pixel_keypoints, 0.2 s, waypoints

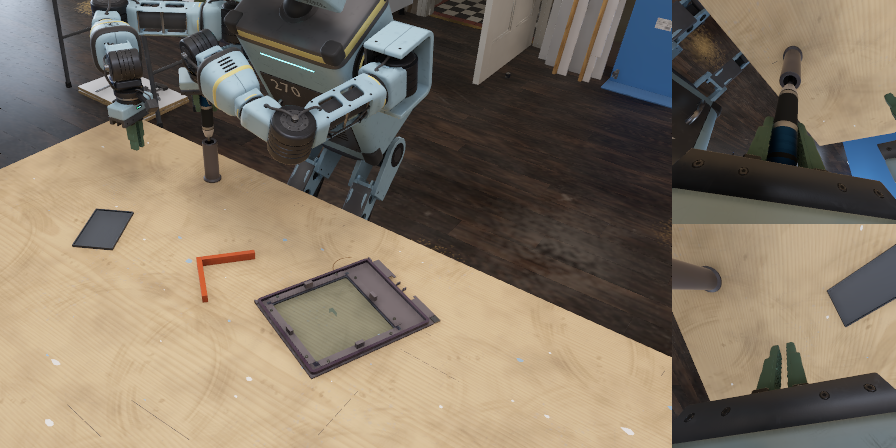R -497 -202 1682, -3 81 59, -44 52 -73, 9. L -326 -297 1691, -10 46 88, -99 6 -15, 30. Base. Camera 989, 4 -80 -59

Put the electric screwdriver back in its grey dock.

R295313500307374502297383498 L367284504366330505374329503 B500500500
